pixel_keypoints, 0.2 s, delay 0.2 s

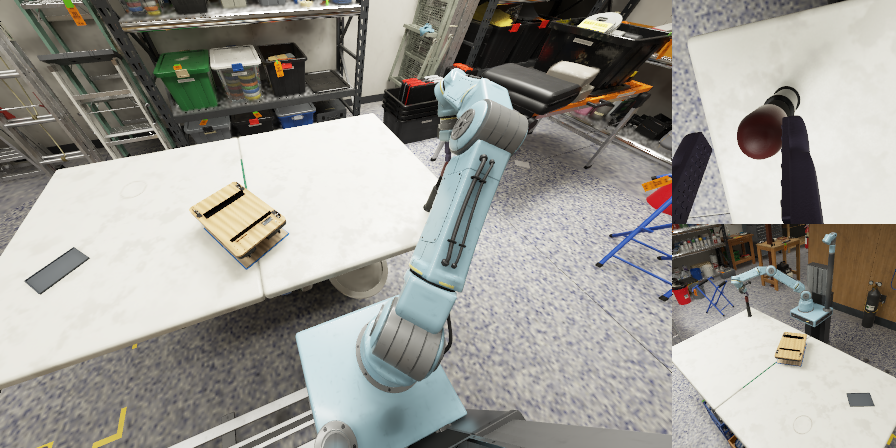R 370 -217 729, 16 90 42, -94 27 -22, 46. Base. Camera 693, 0 -62 -78

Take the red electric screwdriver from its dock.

R611350530616405527600410525 B500500500
